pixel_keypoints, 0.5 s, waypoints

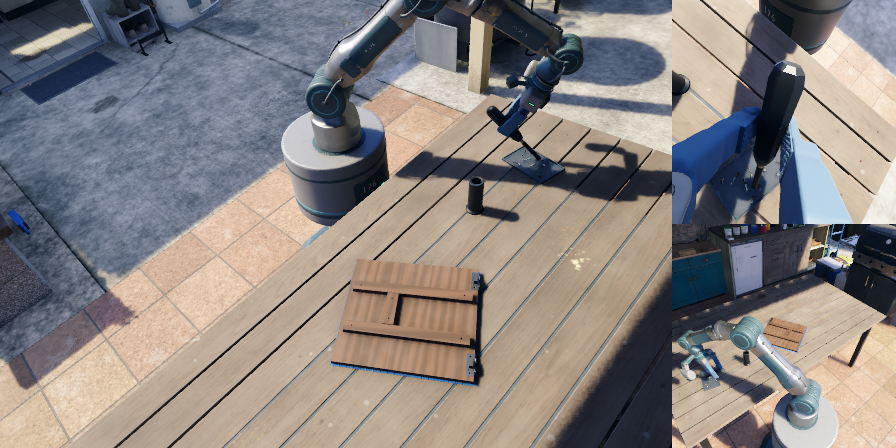R 479 -284 1400, -33 52 79, 33 -72 61, 29. Base. Camera 1770, -15 -68 -72

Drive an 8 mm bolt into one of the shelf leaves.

R693302502666353507666347494
